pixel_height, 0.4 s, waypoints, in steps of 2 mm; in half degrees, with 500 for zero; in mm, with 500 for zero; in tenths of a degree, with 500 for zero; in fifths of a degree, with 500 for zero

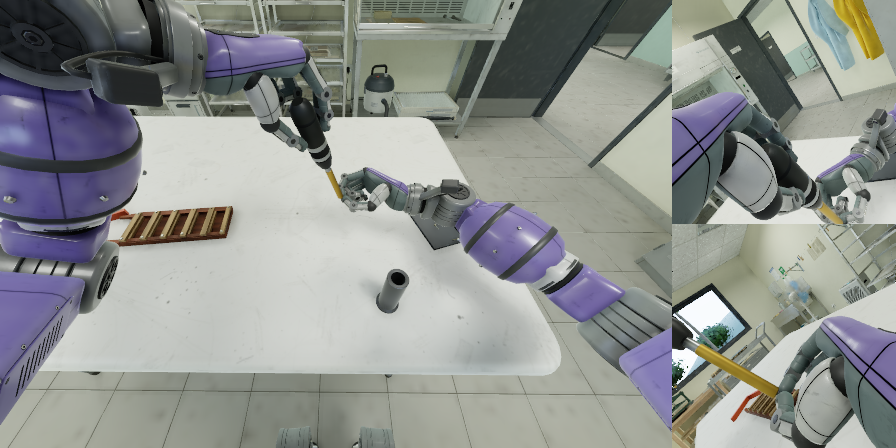R 5 312 327, -91 17 -39, -42 -18 89, 0, tips 17 38 107, 19 51 108, 7 43 70, -10 41 62. L -33 146 286, 36 90 25, -65 43 -62, 22, tips 15 -25 124, 24 -62 125, 6 -61 126, -10 -43 56. Base. Head 0 50. Camera 1236, 0 77 64, 100 0 0

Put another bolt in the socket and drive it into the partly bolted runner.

R337198462500500500501t500498500i500502500m500500499r500500500 L310128545500500500485t501478494i498510497m500511495r500500500 B500500500
